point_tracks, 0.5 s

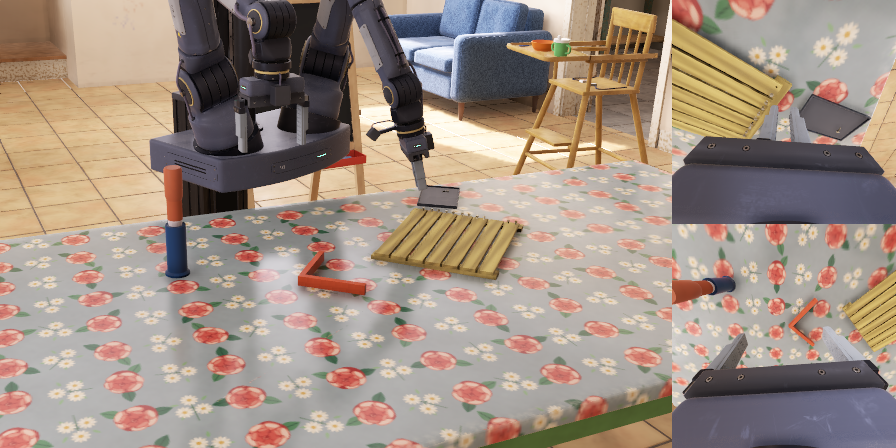R -118 -154 1586, -2 93 36, 87 -16 47, 110. L 198 -96 1976, 22 91 36, -11 -34 93, 16. Base. Camera 1446, 2 -93 -36
0: (271.0, 76.6, 1.543)
1: (239.6, 144.6, 1.556)
2: (302.4, 136.5, 1.616)
10: (410.2, 133.2, 1.933)
11: (418.3, 179.7, 1.993)
12: (421.5, 184.2, 1.959)
base: (0.000, 0.000, 0.000)

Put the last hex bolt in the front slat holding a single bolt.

0: (271.4, 76.5, 1.543)
1: (239.9, 144.5, 1.556)
2: (302.8, 136.5, 1.617)
10: (457.9, 126.3, 2.011)
11: (435.1, 168.9, 2.065)
12: (437.2, 173.3, 2.031)
